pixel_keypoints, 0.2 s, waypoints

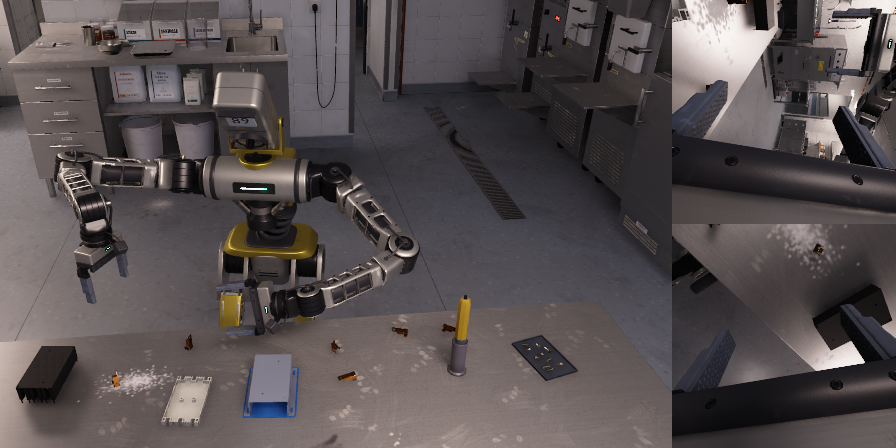R -545 145 1510, 1 87 49, -38 46 -81, 106. L -264 207 1527, -98 12 18, -16 -95 -26, 106. Base. Camera 1864, 0 -87 -49

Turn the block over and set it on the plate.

R248546502281592496235629507 L427632507375598494382664507 B500500500
